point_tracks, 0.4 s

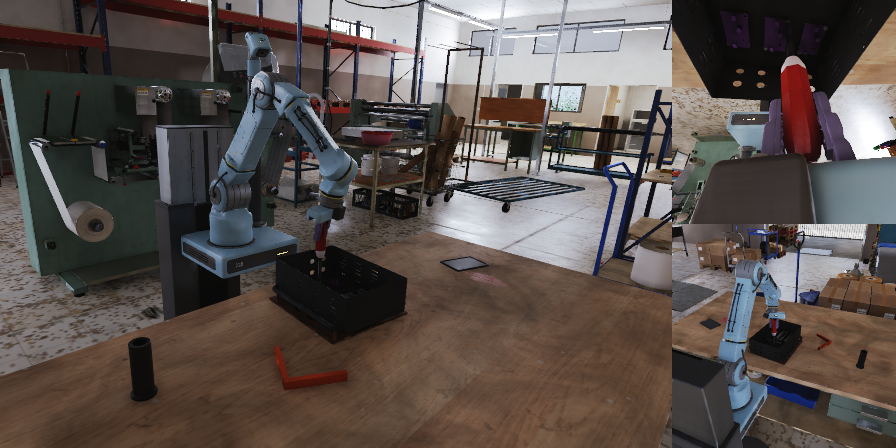R -36 26 1203, -22 90 37, -51 22 -83, 27. Base. Camera 559, 4 -96 -28
0: (331.5, 192.6, 1.158)
1: (326.4, 230.4, 1.222)
2: (317.6, 234.5, 1.184)
base: (0.000, 0.000, 0.000)

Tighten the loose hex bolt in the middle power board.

0: (331.3, 197.4, 1.162)
1: (323.9, 236.1, 1.215)
2: (320.0, 237.8, 1.198)
